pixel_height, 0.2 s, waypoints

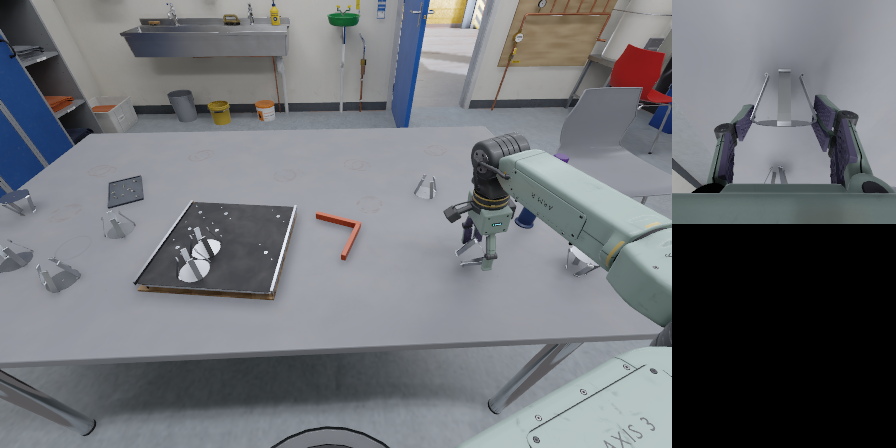R 328 496 460, 18 98 0, -3 0 100, 73. Base. Camera 555, 0 67 74, 100 0 0

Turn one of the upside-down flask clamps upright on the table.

R473251055499500519491
